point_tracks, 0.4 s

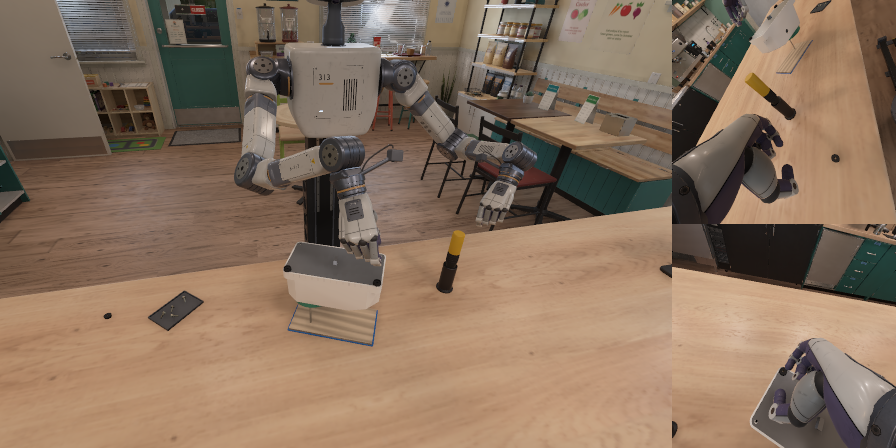R 90 63 707, 36 69 63, -6 69 -72, 19, tips 18 23 107, 17 71 108, 6 43 74, -10 40 66, -21 39 60. L 457 0 1031, -2 84 54, 67 -39 63, 17, tips 17 -24 107, 17 -69 108, 7 -44 74, -10 -40 66, -21 -39 59. Base. Camera 687, 2 -84 -55
0: (359.6, 212.3, 0.632)
1: (377.1, 245.7, 0.721)
2: (377.7, 259.4, 0.693)
3: (0.018, 0.023, 0.107)
4: (0.017, 0.071, 0.108)
5: (0.006, 0.043, 0.074)
6: (-0.010, 0.040, 0.066)
7: (-0.021, 0.039, 0.060)
10: (493.1, 188.5, 0.965)
11: (484.5, 220.8, 1.042)
12: (479.9, 225.4, 1.019)
13: (0.017, -0.024, 0.107)
14: (0.017, -0.069, 0.108)
15: (0.007, -0.044, 0.074)
16: (-0.010, -0.040, 0.066)
17: (-0.021, -0.039, 0.059)
base: (0.000, 0.000, 0.000)

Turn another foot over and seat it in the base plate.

0: (342.5, 204.5, 0.675)
1: (381.1, 219.7, 0.752)
2: (382.2, 234.2, 0.730)
3: (0.017, 0.023, 0.107)
5: (0.006, 0.044, 0.073)
6: (-0.010, 0.040, 0.065)
10: (474.5, 206.7, 1.028)
11: (469.9, 237.1, 1.099)
12: (460.8, 239.4, 1.087)
